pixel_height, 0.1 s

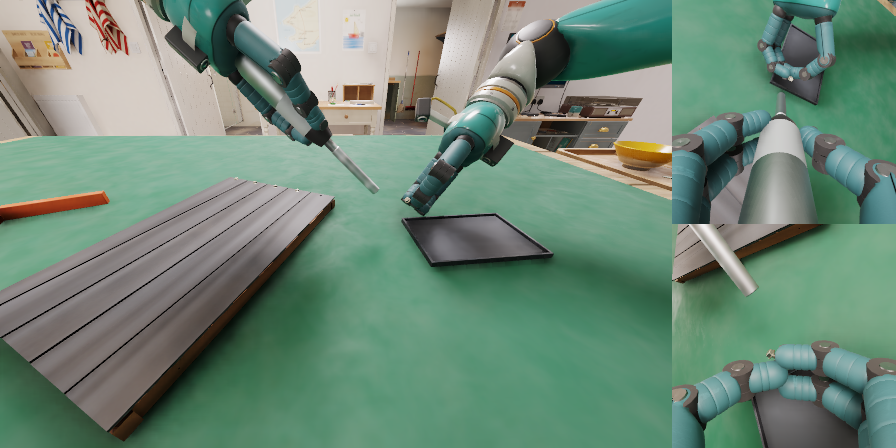R 99 142 258, -61 70 -37, 20 59 78, 0, tips 0 -6 128, 12 3 130, -12 3 130. L -29 39 267, 72 70 -5, 31 -38 -87, 19, tips 0 18 145, 12 -17 146, -12 -18 146. Base. Camera 176, 0 54 84, 100 0 0

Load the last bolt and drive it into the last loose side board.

R404208032483521496500t500501500i500498499m500499499 L309120138500500500485t500473487i500524489m500524489 B500500500
